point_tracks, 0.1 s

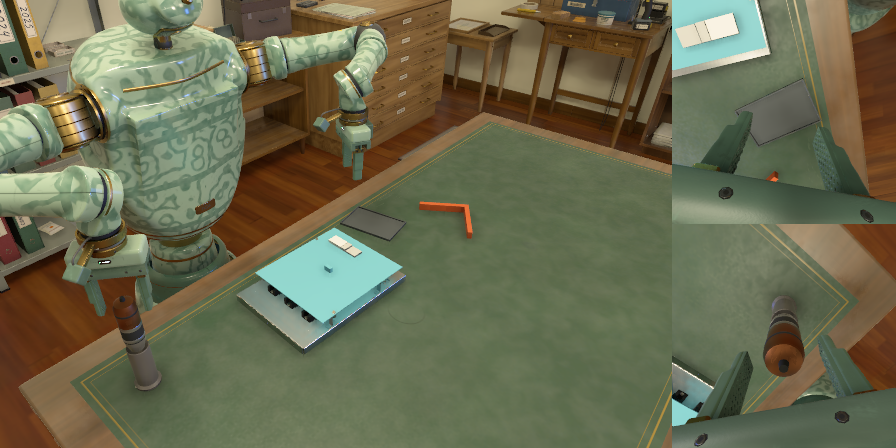R -346 131 844, 1 83 56, -99 9 -13, 64. L 39 -135 1244, 1 82 57, -32 -54 78, 60. Base. Camera 775, -1 -82 -57
0: (104.7, 244.2, 0.777)
1: (149.8, 300.3, 0.850)
2: (96.6, 306.1, 0.839)
10: (351.8, 120.4, 1.176)
11: (345.6, 159.7, 1.275)
12: (357.0, 174.6, 1.213)
base: (0.000, 0.000, 0.000)

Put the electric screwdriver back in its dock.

0: (97.3, 223.3, 0.755)
1: (144.3, 282.8, 0.828)
2: (89.6, 288.5, 0.817)
10: (351.9, 120.4, 1.176)
11: (345.6, 159.7, 1.275)
12: (357.0, 174.6, 1.213)
